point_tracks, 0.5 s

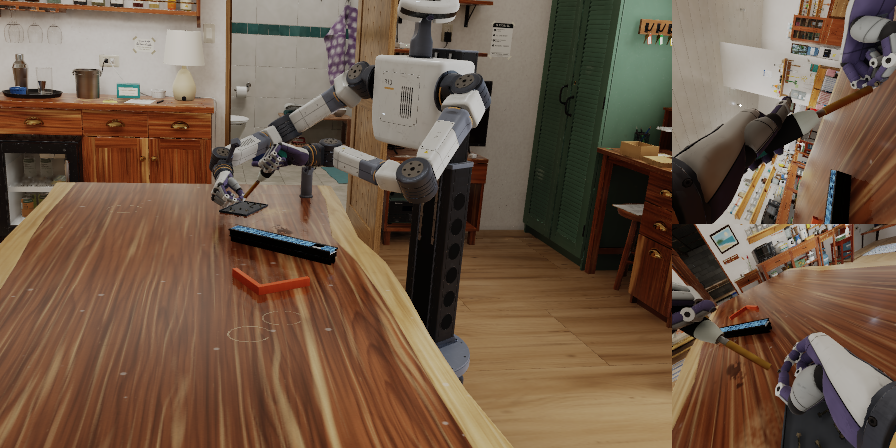R -286 -62 2073, 69 67 -28, -53 20 -82, 0, tips 18 41 106, 19 53 107, 7 45 63, -10 43 56, -22 42 51. L -200 -138 1938, -48 68 -56, 79 61 7, 0, tips 64 -96 78, 21 -41 88, 6 -35 80, -11 -32 71, -27 -33 67. Base. Camera 574, 5 -96 -28
0: (214.9, 176.3, 2.106)
1: (242.4, 201.7, 2.081)
2: (238.1, 202.8, 2.064)
3: (0.018, 0.041, 0.106)
4: (0.019, 0.053, 0.107)
5: (0.007, 0.045, 0.063)
6: (-0.010, 0.043, 0.056)
7: (-0.022, 0.042, 0.051)
10: (286.4, 147.9, 2.004)
11: (267.0, 176.3, 1.938)
12: (261.3, 171.9, 1.937)
13: (0.064, -0.096, 0.078)
14: (0.021, -0.041, 0.088)
15: (0.006, -0.035, 0.080)
16: (-0.011, -0.032, 0.071)
17: (-0.027, -0.033, 0.067)
base: (0.000, 0.000, 0.000)

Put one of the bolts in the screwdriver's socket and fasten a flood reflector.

0: (215.2, 176.6, 2.107)
1: (242.2, 201.9, 2.078)
2: (237.8, 203.1, 2.062)
3: (0.019, 0.045, 0.103)
4: (0.020, 0.048, 0.104)
10: (286.2, 147.8, 2.004)
11: (266.7, 176.4, 1.938)
12: (261.1, 172.0, 1.937)
13: (0.065, -0.095, 0.080)
14: (0.021, -0.039, 0.084)
15: (0.006, -0.038, 0.074)
16: (-0.011, -0.034, 0.067)
17: (-0.027, -0.034, 0.065)
